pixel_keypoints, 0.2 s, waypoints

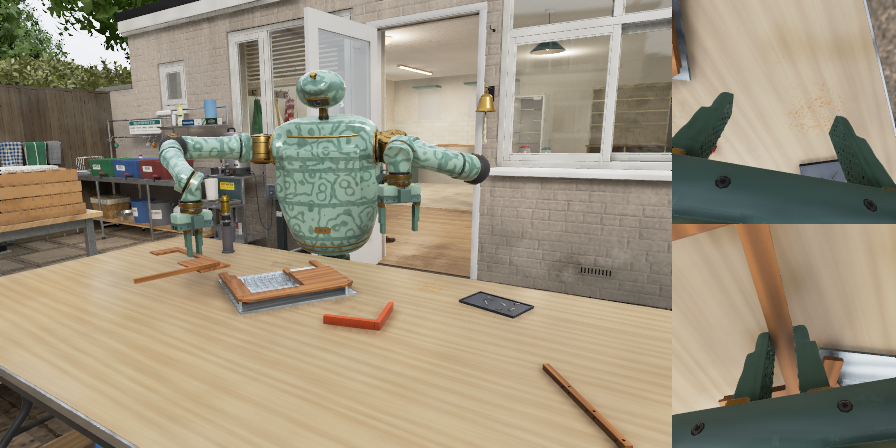R -421 83 1385, 2 98 19, 72 -14 68, 19. L 176 11 1301, 2 98 19, 96 -7 28, 86. Base. Camera 1182, -2 -98 -19

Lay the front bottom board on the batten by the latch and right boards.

R371480500371541501378537499 L562441500
